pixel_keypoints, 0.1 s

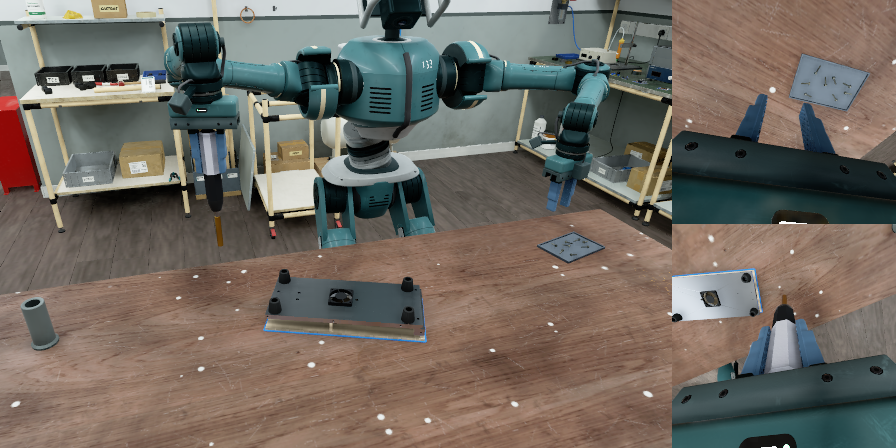R -225 -105 893, -1 88 47, -100 2 -5, 29. L 533 -50 1187, -1 89 46, 85 -24 47, 41. Base. Camera 656, 1 -88 -47

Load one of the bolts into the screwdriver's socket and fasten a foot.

R367311499381411499369411500 L731397500 B500512500
